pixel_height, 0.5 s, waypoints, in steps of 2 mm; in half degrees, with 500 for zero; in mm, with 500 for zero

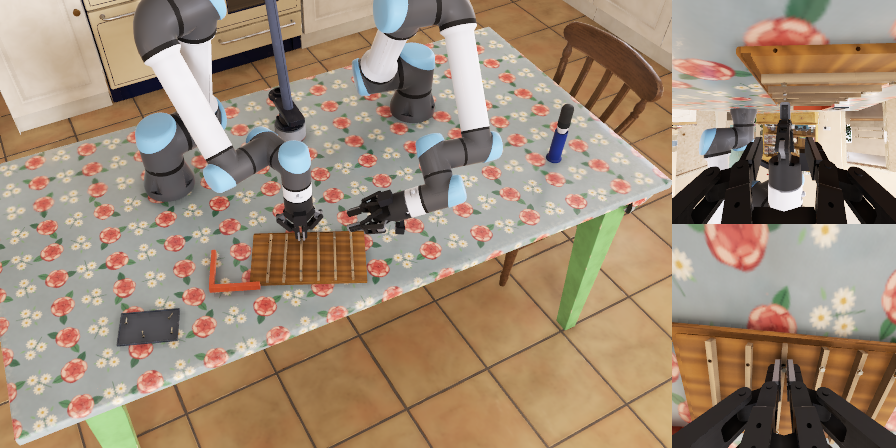R -114 1346 1218, 1 100 -1, 99 0 12, 6. L 34 1298 1221, -93 37 0, 0 -1 -100, 48. Camera 2151, -1 73 68, 100 1 0

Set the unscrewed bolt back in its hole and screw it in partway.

R300231403500616499494 L354218426500500500500
